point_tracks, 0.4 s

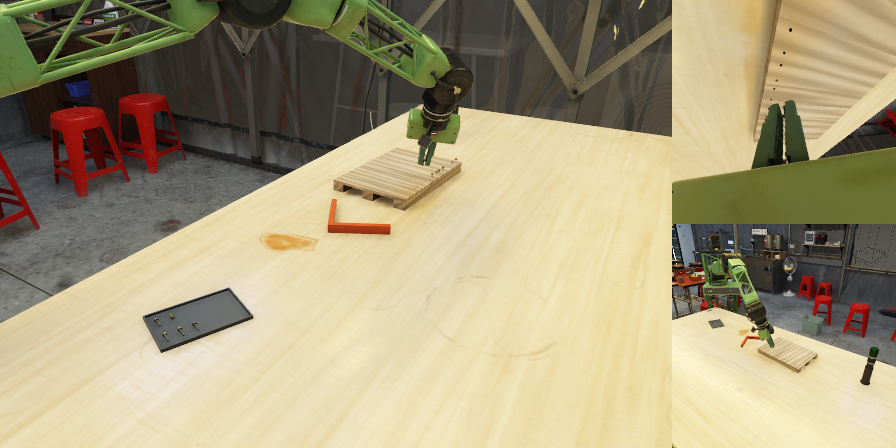R 211 -144 1229, -6 66 74, -99 -14 4, 6. Base. Camera 506, 0 -89 -45
0: (432.5, 123.0, 1.140)
1: (427.6, 164.1, 1.229)
2: (416.9, 162.6, 1.230)
base: (0.000, 0.000, 0.000)

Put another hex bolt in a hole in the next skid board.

0: (436.8, 130.4, 1.169)
1: (433.5, 168.8, 1.260)
2: (425.4, 168.6, 1.261)
